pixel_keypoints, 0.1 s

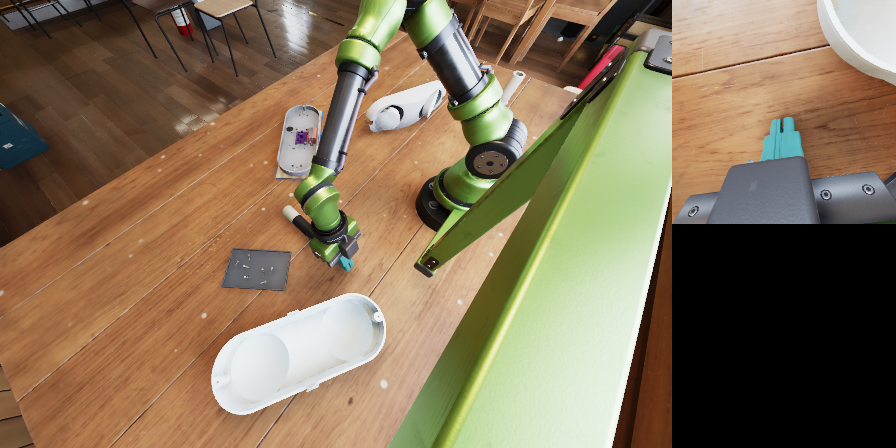R 22 91 521, 24 63 74, -65 67 -36, 2. Camera 527, 0 -47 -88

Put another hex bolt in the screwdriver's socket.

R497509506510551503507558508
